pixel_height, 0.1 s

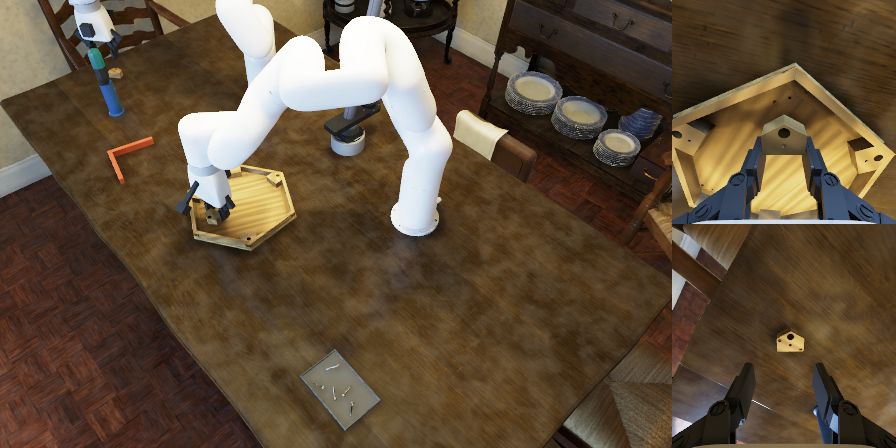R -755 989 1558, 0 100 -1, 99 0 -16, 61. L -303 1029 911, 1 100 0, -81 1 59, 39. Camera 1084, 0 77 64, 100 0 0

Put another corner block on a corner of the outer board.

R103050095 L214210052500515501489
